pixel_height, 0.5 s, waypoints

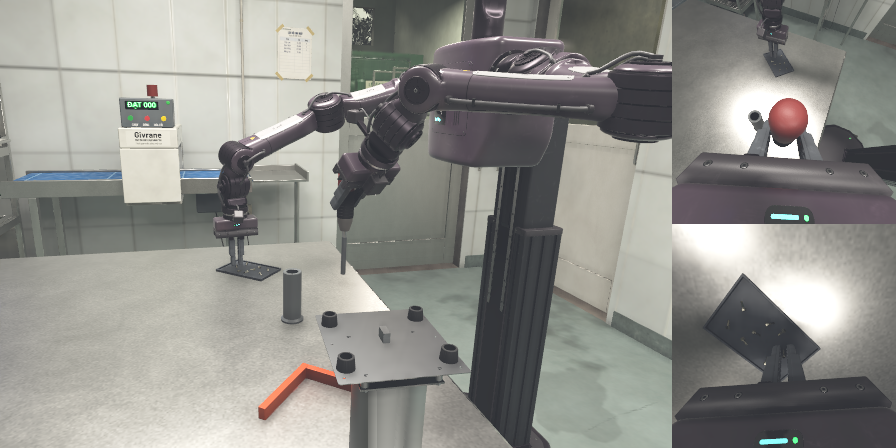R -260 420 1178, 0 100 0, -92 0 -39, 8. L 23 185 879, -39 74 55, 82 0 57, 34. Base. Camera 447, 1 25 97, 100 -3 0

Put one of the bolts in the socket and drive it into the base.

R236262020500501500501 L344200263500500500467 B500500500
